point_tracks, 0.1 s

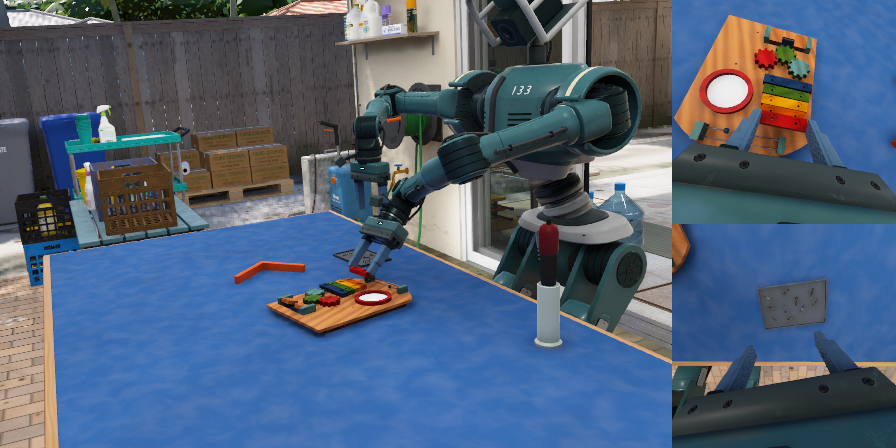R 95 -45 1794, 7 97 23, -59 -15 79, 81. L 61 98 1563, -52 82 -23, -58 -15 80, 62. Base. Camera 520, -7 -97 -23
0: (368.3, 160.9, 1.766)
1: (383.4, 208.4, 1.753)
2: (359.1, 203.6, 1.834)
10: (387.9, 222.9, 1.590)
11: (351.0, 262.2, 1.596)
12: (372.7, 269.3, 1.530)
base: (0.000, 0.000, 0.000)

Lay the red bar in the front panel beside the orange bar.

10: (388.2, 224.3, 1.591)
11: (352.5, 264.0, 1.593)
12: (371.6, 270.3, 1.535)
